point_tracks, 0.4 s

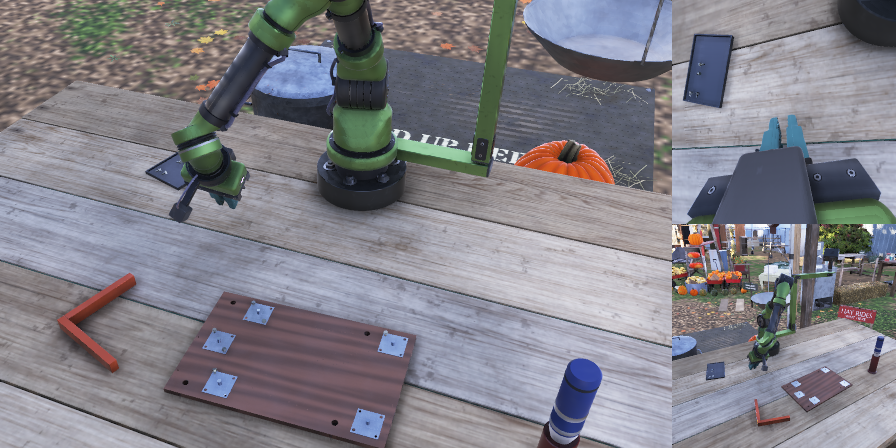R -190 -47 1142, 5 34 94, 95 28 -15, 12. Camera 1502, -1 -77 -64
0: (211.3, 168.2, 1.029)
1: (218.2, 194.0, 1.144)
2: (235.3, 199.1, 1.139)

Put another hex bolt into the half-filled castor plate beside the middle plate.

0: (173.6, 141.7, 1.083)
1: (190.3, 171.4, 1.197)
2: (203.2, 179.7, 1.186)
